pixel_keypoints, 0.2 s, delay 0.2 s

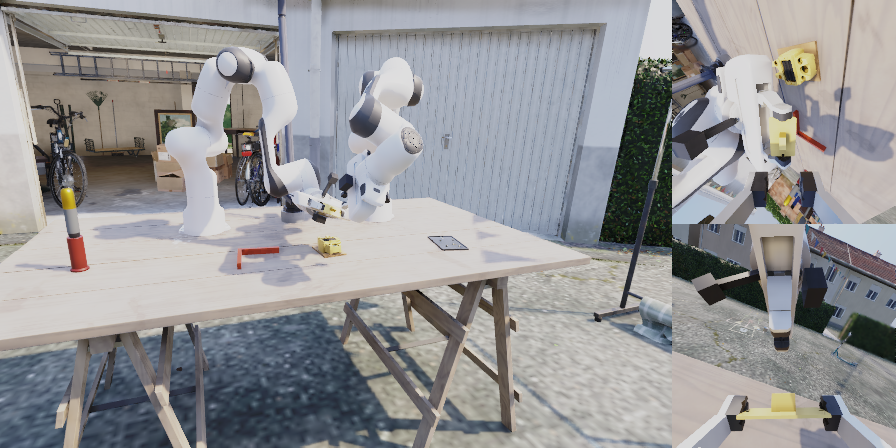R -13 -42 1164, 41 22 -88, -85 -26 -46, 60. L 27 -71 1113, -55 45 70, 1 84 -54, 26. Camera 448, 2 -96 -28

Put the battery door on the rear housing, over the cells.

R480467500505482498484473502 L523439526500481524500462524
